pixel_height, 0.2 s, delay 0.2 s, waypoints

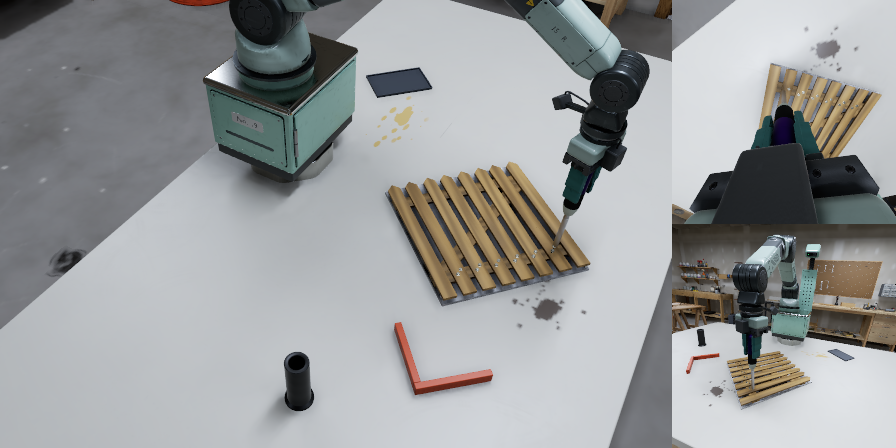R 427 778 834, 0 100 1, -75 0 -66, 29. Camera 958, 0 72 69, 100 0 0

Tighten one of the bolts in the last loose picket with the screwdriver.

R577189178499500499471
